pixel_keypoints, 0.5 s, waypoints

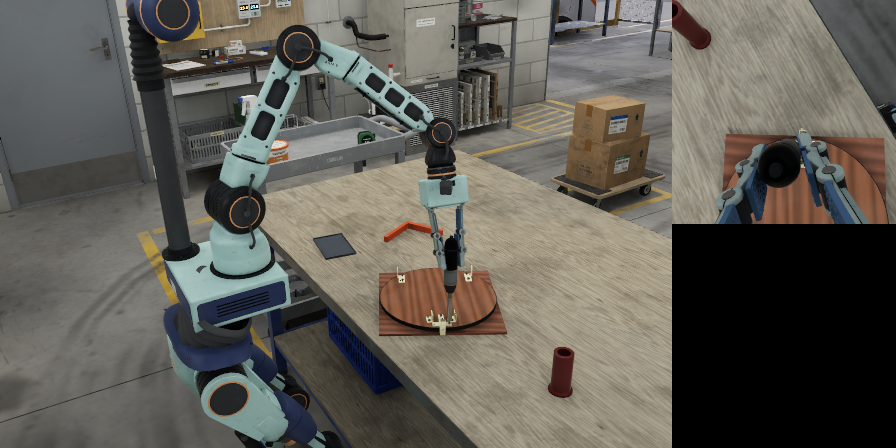R 258 77 1438, 13 99 11, -97 14 -17, 30. Base. Camera 1635, -6 -91 -41

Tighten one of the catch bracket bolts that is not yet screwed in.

R610459508623535507608539509 B500500500
